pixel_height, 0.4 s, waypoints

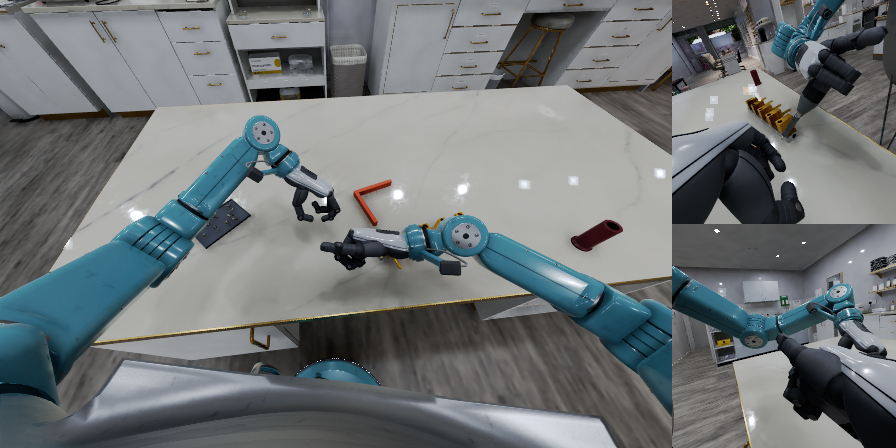R 4 396 157, -64 58 -51, -73 -25 63, 0, tips 66 95 79, 22 35 73, 4 34 71. L -45 442 311, 1 91 -42, -100 -2 -6, 7, tips 17 -31 106, 18 -63 108, 6 -43 74. Base. Camera 532, 0 82 57, 100 0 0

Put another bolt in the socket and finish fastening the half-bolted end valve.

R345254184477522514500t498501500i500502490m501503490 L317221090500500500501t500501500i500500500m499500500 B500500500
